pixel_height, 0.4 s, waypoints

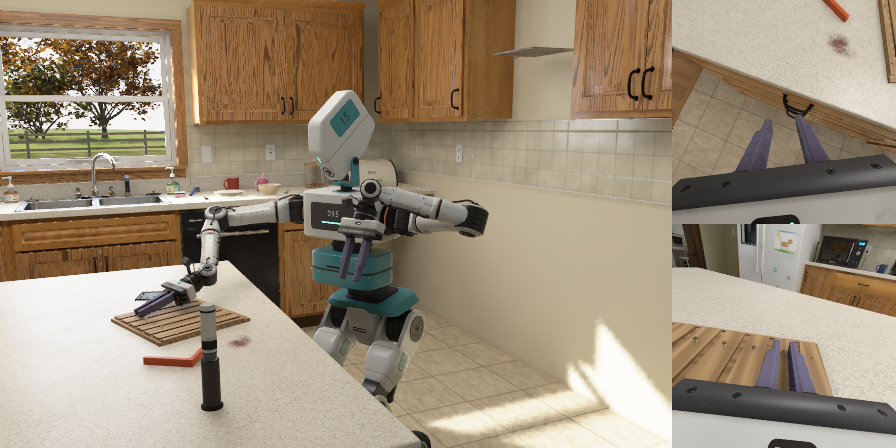R -614 563 1791, -68 28 -67, -70 0 71, 14. L 34 423 1663, -26 91 -33, -79 0 61, 40. Base. Camera 594, 0 16 99, 100 1 0

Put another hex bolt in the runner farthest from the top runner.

R140310034 L349275171 B500500500
